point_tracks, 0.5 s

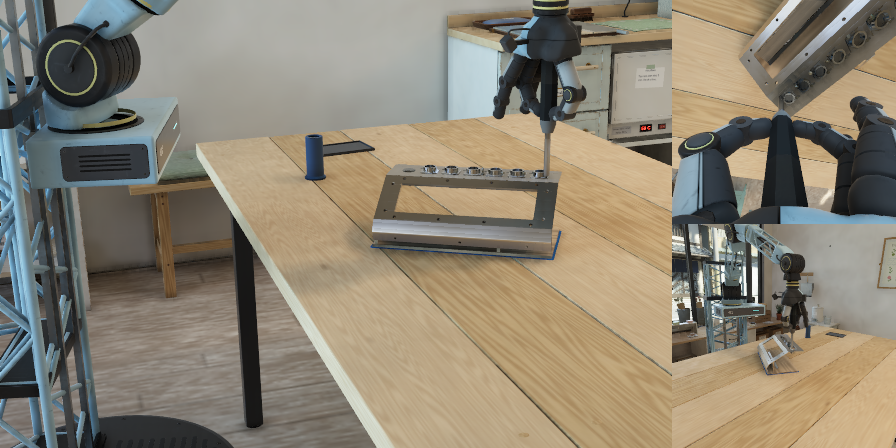R 366 -187 1723, 4 94 34, -47 -29 83, 21, tips 0 -26 157, 30 95 177, 0 19 159, -30 95 176. Camera 579, -3 -95 -31
0: (548.0, 46.4, 1.682)
1: (553.1, 117.7, 1.706)
2: (537.8, 113.0, 1.740)
3: (0.000, -0.026, 0.157)
4: (0.030, 0.095, 0.177)
5: (0.000, 0.019, 0.159)
6: (-0.030, 0.095, 0.176)

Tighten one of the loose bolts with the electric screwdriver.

0: (548.0, 48.9, 1.683)
1: (550.2, 119.2, 1.714)
2: (540.3, 116.2, 1.736)
3: (0.000, -0.014, 0.152)
4: (0.030, 0.095, 0.176)
5: (0.000, 0.000, 0.150)
